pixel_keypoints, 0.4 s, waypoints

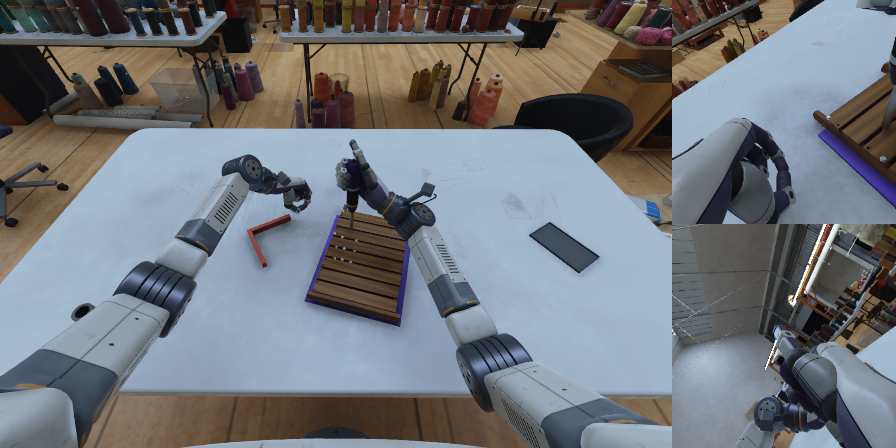R -11 -110 622, -94 -3 -33, -13 -88 45, 0, tips 65 97 78, 21 40 81, 5 39 78, -11 37 74, -29 45 71. L -92 -42 819, 30 74 60, -50 66 -56, 0, tips 18 -41 106, 20 -52 107, 7 -45 62, -10 -43 56, -22 -42 51. Base. Head 0 49. Camera 648, 0 -65 -76

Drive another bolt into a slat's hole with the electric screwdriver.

R542434508495434509494423509t499499502i500500496m500502494r500502494l500500499 L451425499t501495497i500505498m500500500r500500500l500500500 B500500500 E501500
